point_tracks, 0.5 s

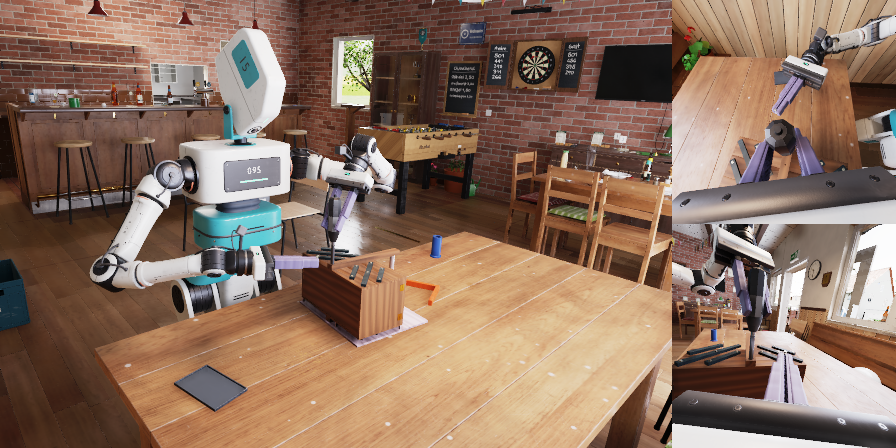R -60 103 1242, 96 2 29, 27 30 -92, 2. L -11 4 1302, -36 91 -22, -82 -20 53, 34. Base. Camera 1457, 4 -95 -30
0: (268.0, 261.4, 1.207)
1: (311.7, 259.8, 1.252)
2: (313.5, 262.7, 1.232)
10: (346.1, 186.6, 1.328)
11: (323.2, 222.6, 1.316)
12: (339.0, 226.5, 1.287)
base: (0.000, 0.000, 0.000)

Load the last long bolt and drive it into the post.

0: (271.5, 261.6, 1.210)
1: (315.1, 260.0, 1.254)
2: (316.8, 262.8, 1.236)
10: (346.1, 186.8, 1.327)
11: (324.6, 223.3, 1.313)
12: (337.5, 226.5, 1.289)
